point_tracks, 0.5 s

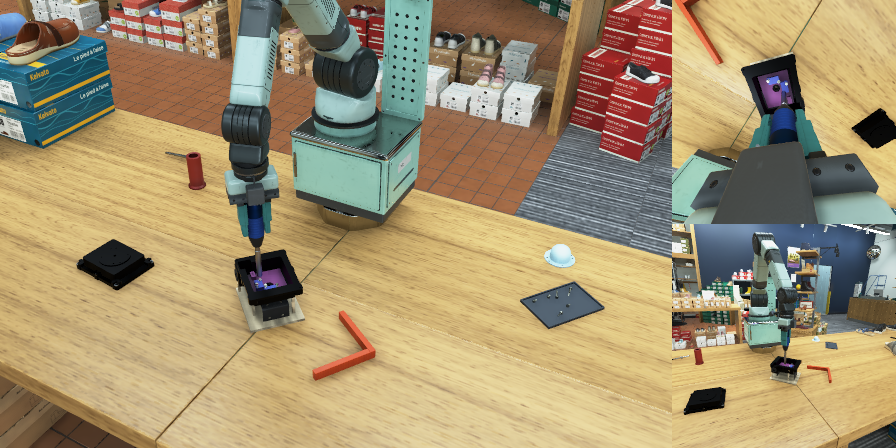R -159 5 1344, 0 82 57, -96 16 -23, 33. Camera 973, 0 -82 -57
0: (249.9, 173.0, 1.276)
1: (267.7, 223.2, 1.350)
2: (241.1, 227.6, 1.338)

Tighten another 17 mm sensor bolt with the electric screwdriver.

0: (246.2, 158.4, 1.235)
1: (256.6, 212.3, 1.306)
2: (245.7, 214.1, 1.301)
